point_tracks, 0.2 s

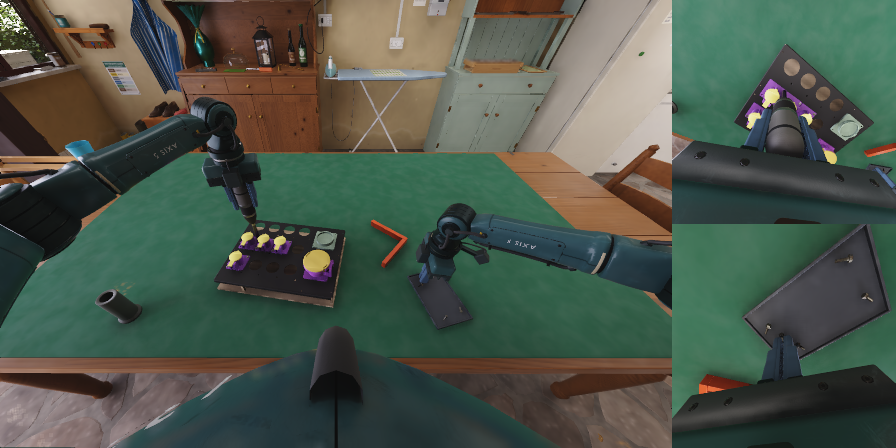R 240 144 608, -5 72 70, -13 69 -71, 2. L -231 -54 571, 0 71 70, 97 -18 19, 35. Base. Head 0 44. Camera 542, 0 -72 -69
0: (439.8, 248.0, 0.525)
1: (422.8, 272.7, 0.616)
2: (424.0, 279.6, 0.600)
10: (228.9, 158.8, 0.487)
11: (255.6, 200.1, 0.576)
12: (233.1, 203.6, 0.566)
base: (0.000, 0.000, 0.000)
head: (0.001, 0.769)

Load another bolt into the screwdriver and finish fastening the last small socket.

0: (439.7, 247.9, 0.525)
1: (422.7, 273.0, 0.616)
2: (423.9, 279.3, 0.601)
10: (229.4, 160.5, 0.489)
11: (253.9, 201.7, 0.578)
12: (235.4, 204.5, 0.569)
